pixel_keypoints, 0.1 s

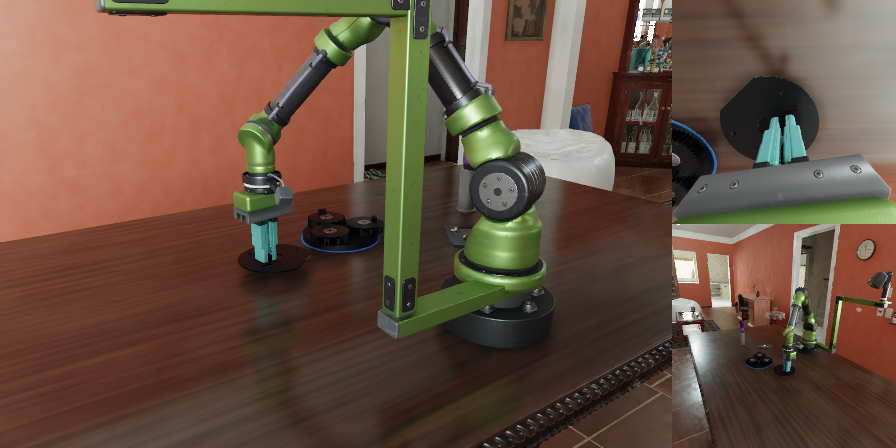R -130 54 992, 1 94 33, -74 22 -63, 8. Camera 1175, 0 -94 -33

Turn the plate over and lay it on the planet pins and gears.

R432417502439509501431513506
